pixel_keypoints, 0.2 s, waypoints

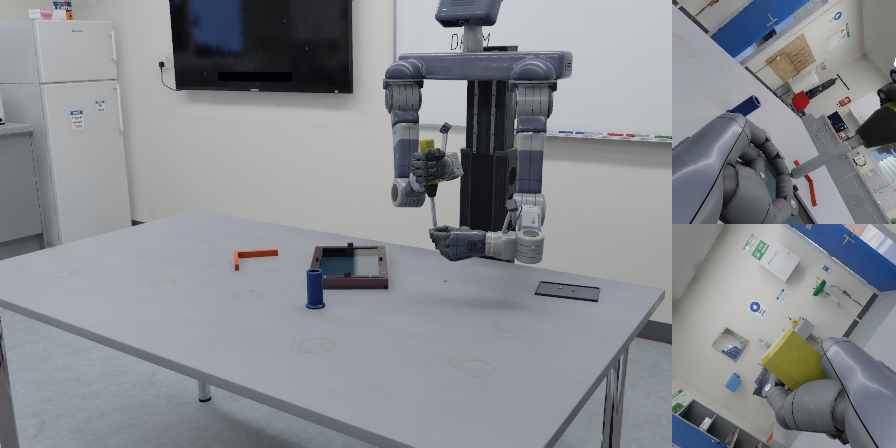R 242 -150 1641, 24 9 -97, -97 1 -24, 0, tips 36 64 102, 20 35 71, 5 34 71, -9 29 68, -20 28 66. L 244 14 1738, -65 -24 72, 76 -22 61, 0, tips 18 -40 106, 19 -51 108, 6 -45 63, -10 -43 56, -22 -42 51. Base. Camera 602, -2 -97 -24

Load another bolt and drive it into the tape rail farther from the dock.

R583404500604404500597404500t498509494i502509482m500511485r498514484l498512479 L632523501597502500592504500t503484489i503515489m500500500r499500500l500500500 B501500500
